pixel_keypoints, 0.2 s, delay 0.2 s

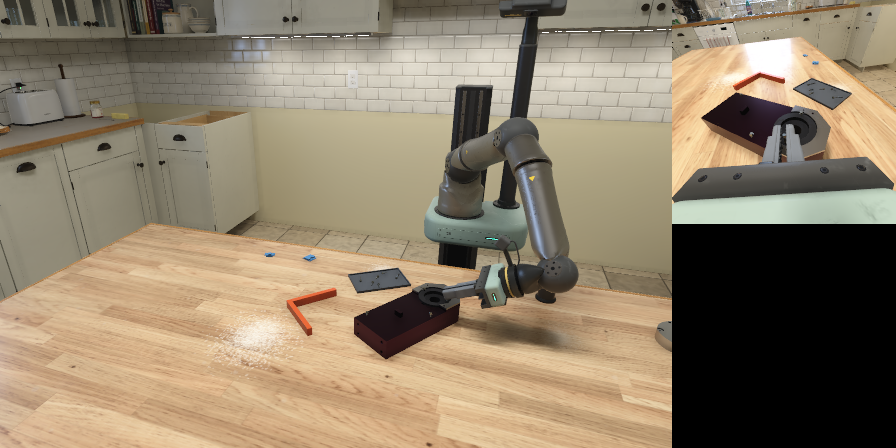R 255 154 1000, -82 25 51, 42 -35 84, 6. Base. Camera 608, -2 -92 -38

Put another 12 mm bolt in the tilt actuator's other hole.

R666588501611605504613599498
